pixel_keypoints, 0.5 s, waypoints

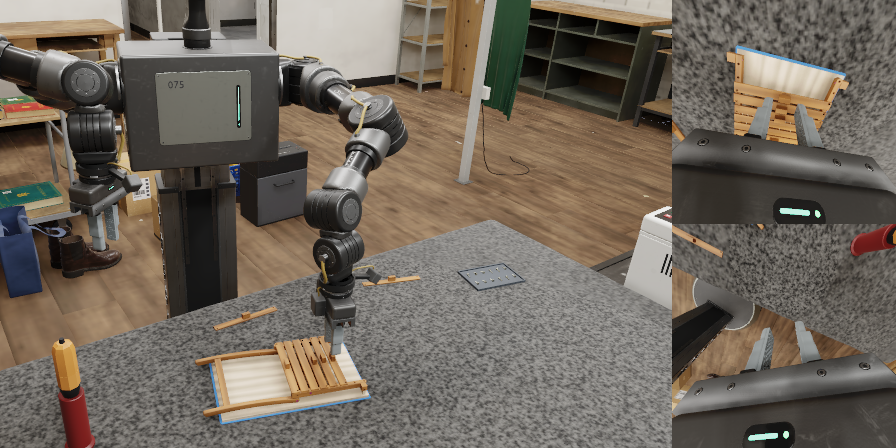R -428 27 1155, -6 89 45, -28 41 -87, 32. L -7 235 1233, -6 90 44, 29 44 -85, 32. Base. Camera 829, 5 -90 -44

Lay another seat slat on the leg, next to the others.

R263431500 L474564525472652521473628527 B500500500
